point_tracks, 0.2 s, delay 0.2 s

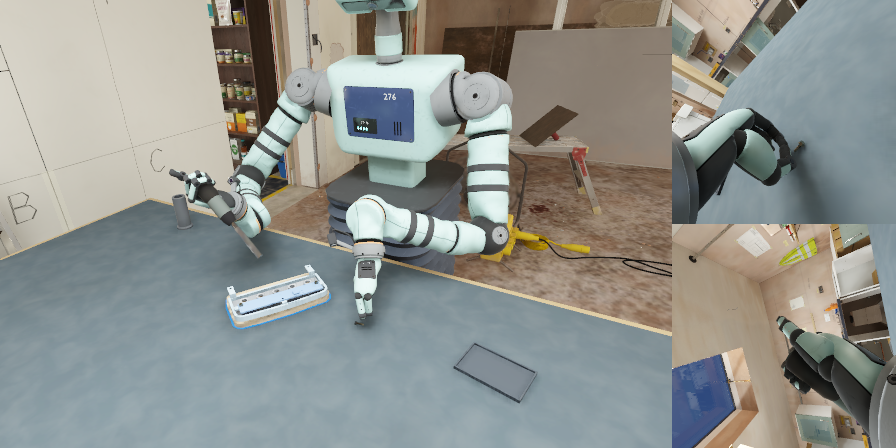R -259 -107 773, 12 -68 -72, -80 36 -48, 0, tips 61 77 66, 18 31 72, 4 22 60. L 56 184 820, 5 91 42, 5 -42 91, 0, tips 15 -36 87, 16 -44 88, 6 -37 55. Base. Camera 549, -4 -90 -44
0: (204.9, 210.9, 0.860)
1: (203.2, 165.0, 0.778)
2: (193.0, 168.1, 0.768)
3: (0.061, 0.077, 0.066)
4: (0.018, 0.031, 0.072)
5: (0.004, 0.022, 0.060)
10: (361.4, 262.9, 0.770)
11: (362.7, 311.6, 0.829)
12: (362.8, 317.8, 0.811)
13: (0.015, -0.036, 0.087)
14: (0.016, -0.044, 0.088)
15: (0.006, -0.037, 0.055)
base: (0.000, 0.000, 0.000)

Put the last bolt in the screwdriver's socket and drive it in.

0: (205.1, 210.6, 0.859)
1: (203.2, 164.6, 0.777)
2: (193.1, 167.7, 0.767)
3: (0.054, 0.081, 0.067)
4: (0.018, 0.030, 0.062)
5: (0.004, 0.024, 0.051)
10: (364.2, 266.7, 0.769)
11: (365.3, 314.5, 0.830)
12: (364.6, 321.7, 0.809)
13: (0.014, -0.029, 0.090)
14: (0.015, -0.051, 0.092)
15: (0.005, -0.038, 0.062)
